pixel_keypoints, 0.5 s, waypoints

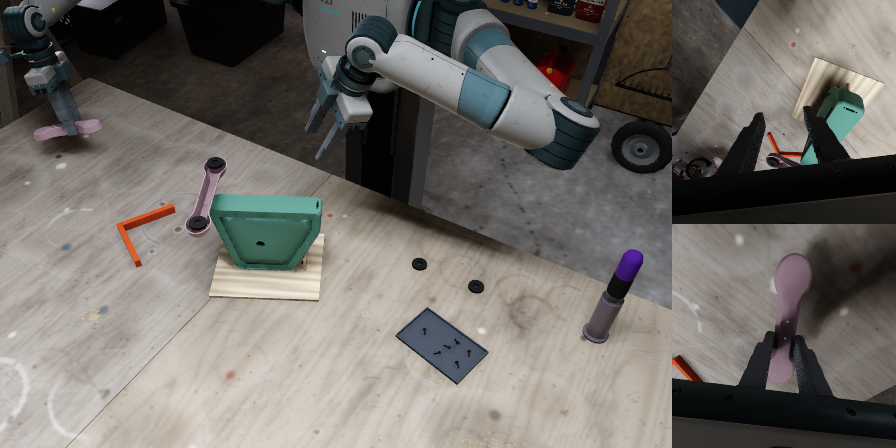R -637 -238 1497, 17 78 61, 2 -62 79, 29. L -35 -161 1188, -36 49 79, 33 86 -38, 55. Base. Camera 976, 0 -72 -70

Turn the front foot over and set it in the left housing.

R261253435296323409300320410 L508338502475389515458337476
